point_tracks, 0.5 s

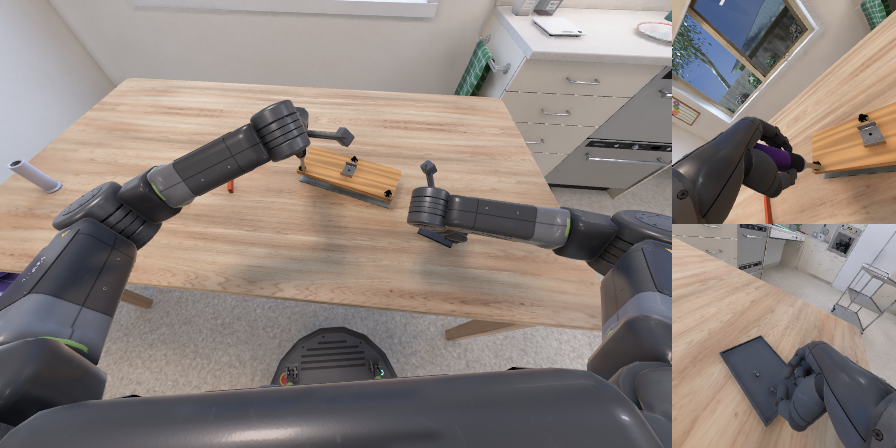R 285 8 621, 3 25 97, 100 2 -3, 1, tips 18 35 106, 18 59 108, 7 43 74, -10 40 66, -21 39 60. L -90 -195 558, -12 23 97, -1 97 -24, 23, tips 15 -27 124, 24 -64 125, 6 -65 125, -11 -42 57, -22 -42 51. Base. Head -3 53. Camera 562, 0 -54 -84
0: (461.4, 212.8, 0.504)
1: (434.9, 225.7, 0.621)
2: (442.8, 225.8, 0.620)
3: (0.018, 0.035, 0.106)
4: (0.018, 0.059, 0.108)
5: (0.007, 0.043, 0.074)
6: (-0.010, 0.040, 0.066)
7: (-0.021, 0.039, 0.060)
10: (296.4, 108.9, 0.442)
11: (298.2, 151.7, 0.553)
12: (299.1, 136.2, 0.563)
13: (0.015, -0.027, 0.124)
14: (0.024, -0.064, 0.125)
15: (0.006, -0.065, 0.125)
16: (-0.011, -0.042, 0.057)
17: (-0.022, -0.042, 0.051)
base: (0.000, 0.000, 0.000)
head: (-0.059, 0.922)

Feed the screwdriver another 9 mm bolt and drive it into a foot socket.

4: (0.018, 0.060, 0.108)
10: (294.5, 96.9, 0.416)
11: (296.9, 141.3, 0.529)
12: (297.5, 130.7, 0.536)
13: (0.016, -0.048, 0.117)
14: (0.022, -0.051, 0.121)
15: (0.005, -0.055, 0.121)
16: (-0.010, -0.042, 0.056)
